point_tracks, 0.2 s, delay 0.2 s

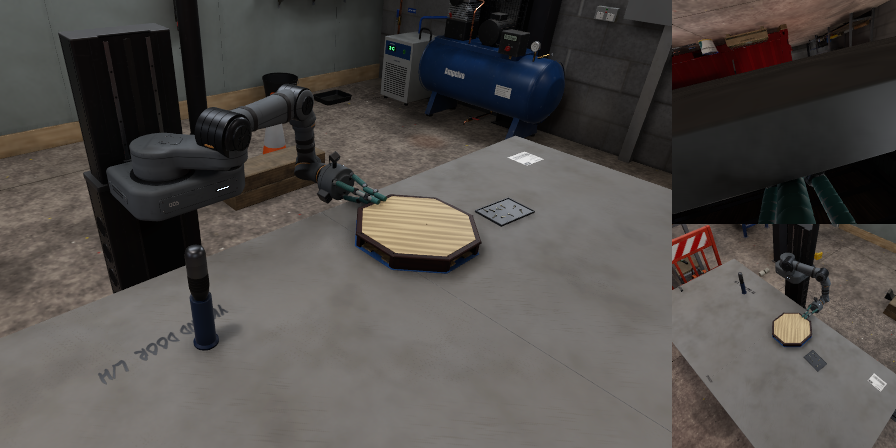R 118 -61 1406, 70 39 -60, 61 13 78, 15. Base. Camera 715, 4 -85 -52
0: (346.8, 185.8, 1.478)
1: (374.1, 199.7, 1.392)
2: (381.0, 201.8, 1.420)
base: (0.000, 0.000, 0.000)

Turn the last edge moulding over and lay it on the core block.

0: (347.1, 186.4, 1.477)
1: (373.2, 199.6, 1.385)
2: (382.8, 202.7, 1.424)
